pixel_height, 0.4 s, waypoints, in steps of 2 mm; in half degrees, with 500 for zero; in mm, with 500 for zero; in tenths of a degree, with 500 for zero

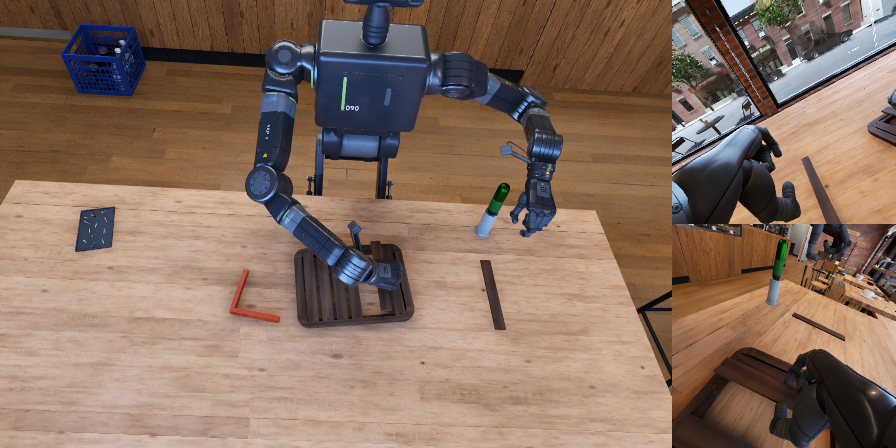R 180 1075 655, -4 94 33, 99 0 10, 14, tips 17 27 107, 18 66 108, 6 45 63, -10 43 56, -21 42 51. L 517 927 708, -21 93 -31, -1 31 95, 23, tips 17 -21 107, 16 -73 107, 7 -44 74, -10 -40 66, -21 -39 60. Base. Camera 1881, 4 79 61, 100 -6 0

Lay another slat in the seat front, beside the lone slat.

R379278392501498500486t500506497i501493497m500500500r500500500l501499500 L516229477500500500501t500501499i500500500m500500500r500501500l500500500 B500500500
